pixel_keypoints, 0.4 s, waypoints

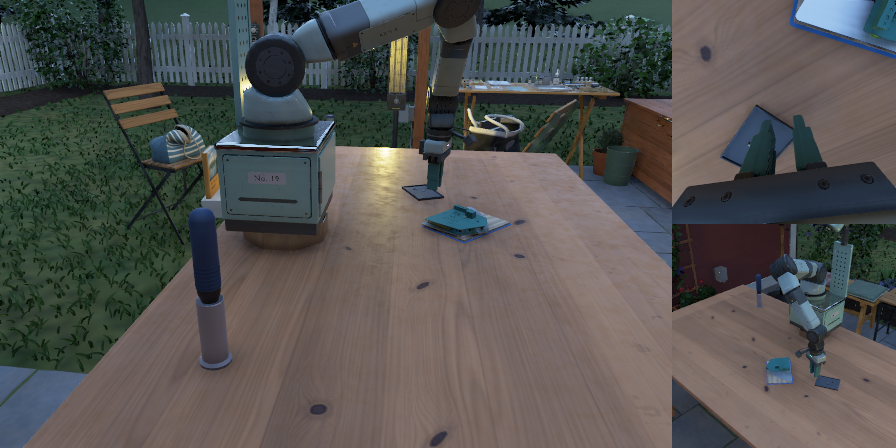R 264 -109 1417, -2 92 39, -44 34 -83, 24. Camera 1241, 0 -93 -38

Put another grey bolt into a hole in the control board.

R596370529591430529593438527
